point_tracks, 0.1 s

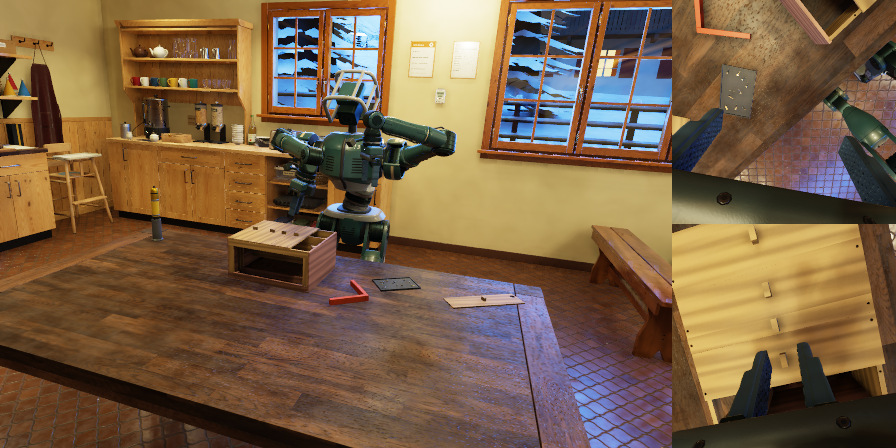R -149 -47 1529, -32 88 35, 36 -23 91, 26. L 118 -156 1527, -5 96 27, -23 -28 93, 110. Base. Camera 1369, 5 -96 -27
0: (303.1, 179.0, 1.487)
1: (290.2, 211.2, 1.508)
2: (295.9, 208.6, 1.550)
10: (370.8, 145.0, 1.494)
11: (363.1, 176.0, 1.587)
12: (374.0, 182.6, 1.466)
base: (0.000, 0.000, 0.000)

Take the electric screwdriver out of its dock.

0: (291.6, 175.8, 1.512)
1: (279.7, 207.8, 1.533)
2: (285.8, 205.4, 1.574)
10: (370.8, 145.0, 1.494)
11: (363.2, 176.1, 1.587)
12: (374.2, 182.6, 1.466)
